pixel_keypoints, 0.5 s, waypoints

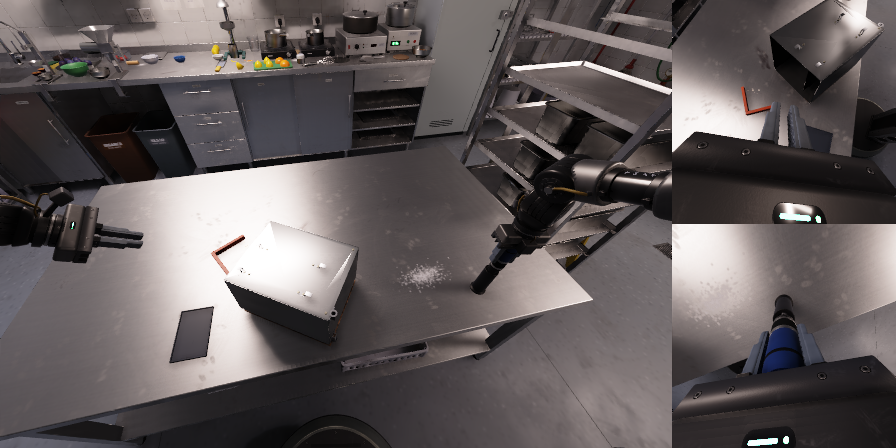R 473 97 727, 0 68 74, 100 0 0, 37. L -459 37 587, 65 19 74, 33 80 -50, 12. Base. Camera 1530, 0 -68 -73

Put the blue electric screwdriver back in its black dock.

R686510503660550502667550502 L226509500 B500500500
